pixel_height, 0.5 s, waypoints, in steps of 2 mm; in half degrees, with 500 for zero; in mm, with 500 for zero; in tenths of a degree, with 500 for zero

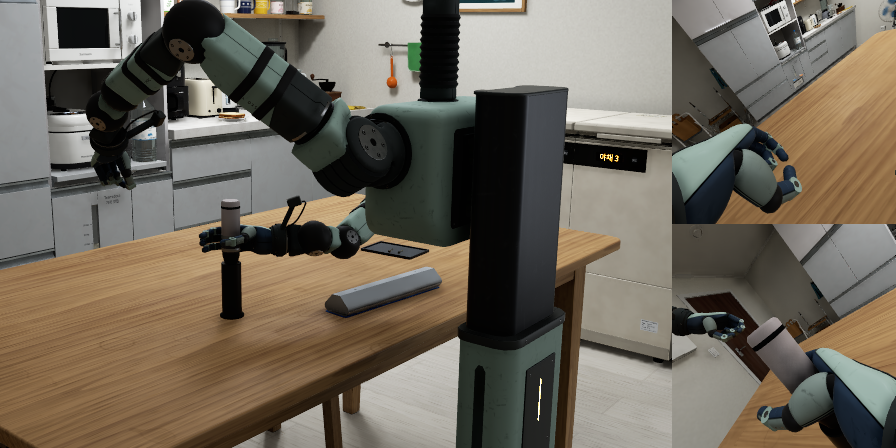R -227 404 1595, -65 -1 -76, -76 1 65, 46, tips 13 12 104, 18 70 105, 3 70 105, -10 68 102. L -387 303 1575, 29 93 24, 64 0 -76, 2, tips 14 -29 90, 15 -50 91, 6 -37 62, -9 -34 55. Base. Camera 1326, 0 23 97, 100 -1 0

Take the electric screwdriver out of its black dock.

R214239461500500500485t500506500i500490500m500490500r500490500 L126189511500500500499t500500500i500501500m500500500r500500500 B500500500
